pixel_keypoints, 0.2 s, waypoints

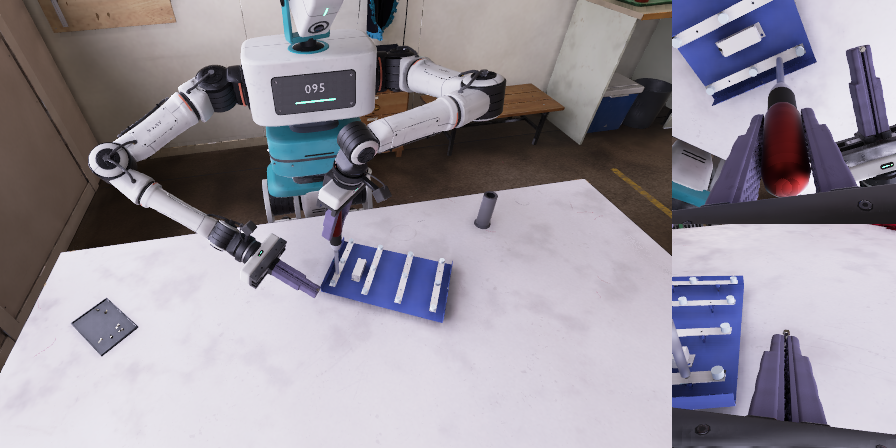R -53 158 895, 86 50 -11, -47 69 -56, 2. L -7 11 885, -18 61 77, -57 57 -59, 35. Base. Camera 801, -4 -74 -68

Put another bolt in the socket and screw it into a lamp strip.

R445561502489592496487600499 L506455501490514505501497498 B500500500
